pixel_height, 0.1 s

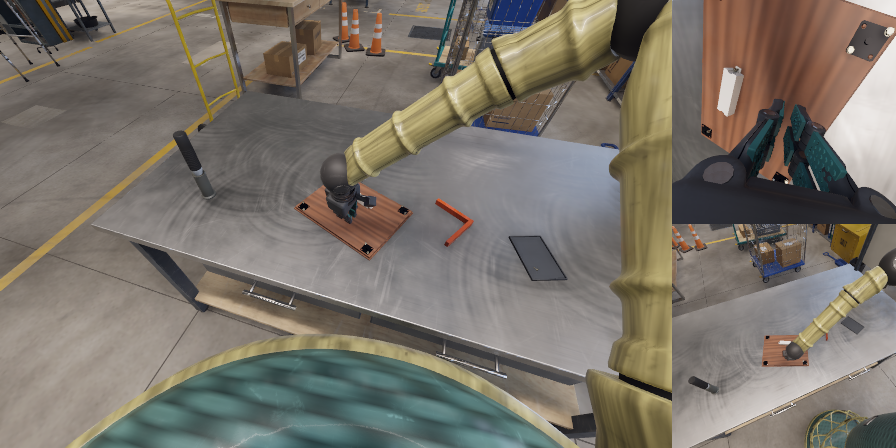R 31 602 543, 10 94 34, -56 33 -76, 12. Camera 663, 0 77 64, 100 0 0

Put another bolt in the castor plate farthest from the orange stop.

R363216062511477489500
